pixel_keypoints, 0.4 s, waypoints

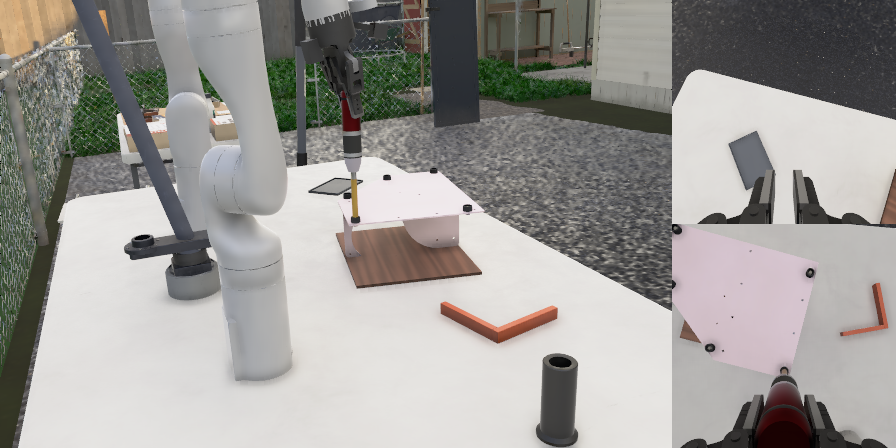R 24 -208 1140, 26 90 35, 37 24 -89, 32. L 19 -439 1697, 41 76 50, 56 23 -80, 14. Camera 510, -6 -95 -32

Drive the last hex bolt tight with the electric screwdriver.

R495218502508321498518324506 L487176500
